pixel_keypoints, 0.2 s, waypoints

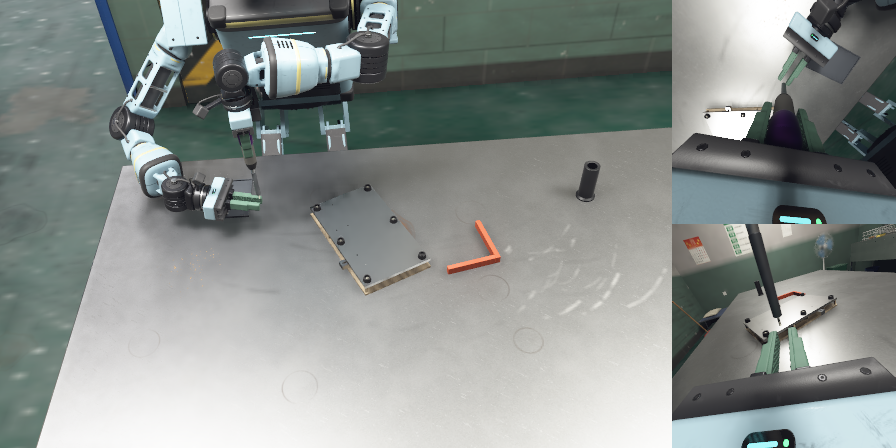R -200 -53 1746, 99 11 -11, -16 71 -68, 14. L -206 -179 1617, 8 70 71, -19 -69 70, 34. Base. Camera 1287, -8 -70 -71

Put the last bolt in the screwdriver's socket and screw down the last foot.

R369458501417459501413473501 L402320500411380492411388507 B500500500
